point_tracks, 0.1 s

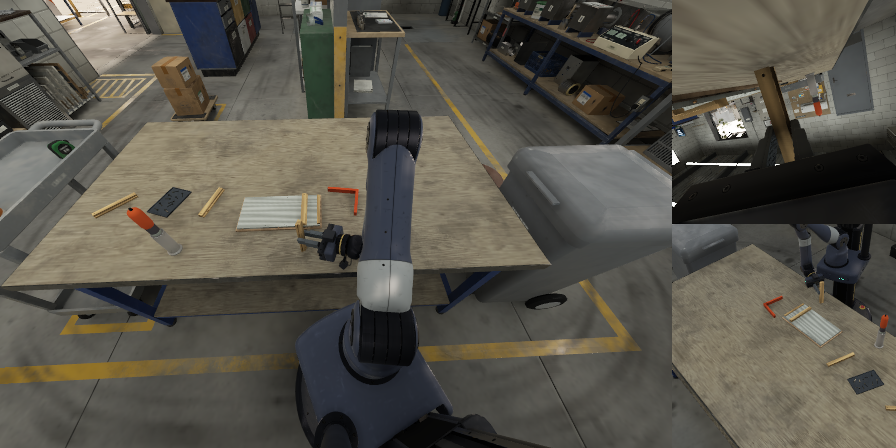R -106 42 728, -95 -16 28, -30 76 -58, 22. Base. Camera 688, 0 -60 -80
0: (337.4, 242.8, 0.694)
1: (304.8, 231.1, 0.740)
2: (299.9, 241.3, 0.716)
base: (0.000, 0.000, 0.000)

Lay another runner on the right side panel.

0: (337.3, 242.5, 0.693)
1: (303.4, 233.3, 0.733)
2: (301.1, 238.2, 0.721)
